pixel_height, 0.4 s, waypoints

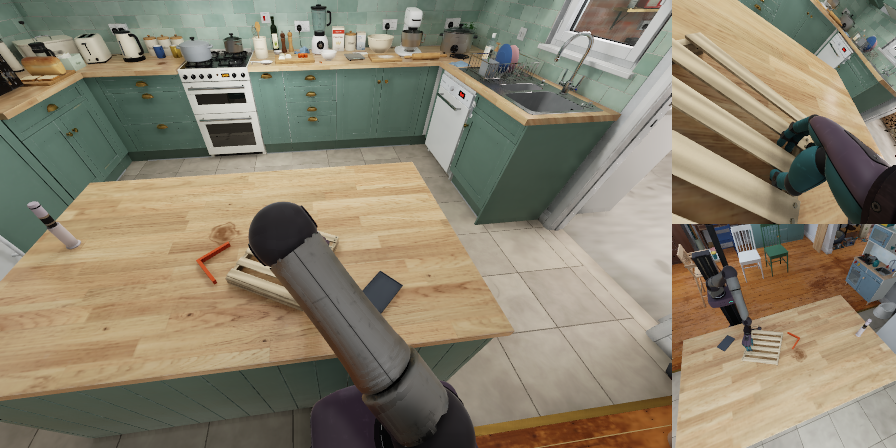R -80 764 593, 0 100 1, 36 -1 93, 35, tips 15 21 124, 24 72 126, 6 71 125, -10 40 66, -21 39 59. Base. Camera 806, 0 71 71, 100 0 0

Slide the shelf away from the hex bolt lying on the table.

R313256040499500500479t500504499i499493499m500496500r500500500l501500500 B500501500
